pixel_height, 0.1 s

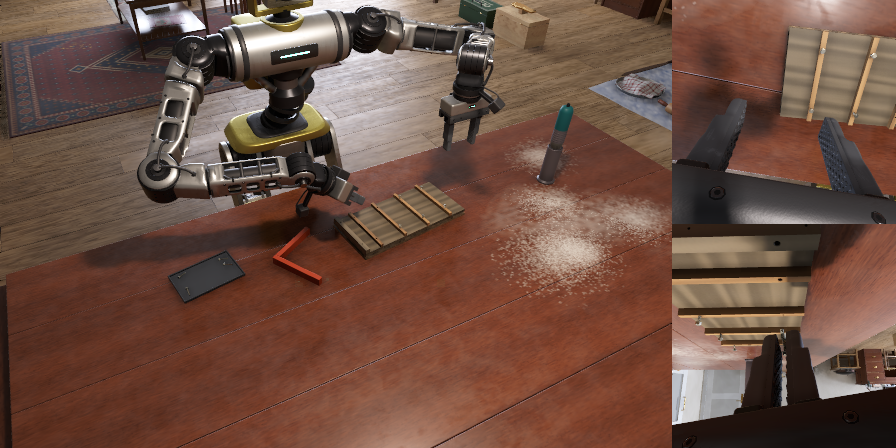R 49 800 1032, 63 68 38, -64 16 76, 6. L 297 692 1117, 0 100 0, -90 0 -43, 60. Base. Camera 880, 0 65 76, 100 1 0

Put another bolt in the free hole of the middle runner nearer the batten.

R365199066515512506494 L458141188 B500500500
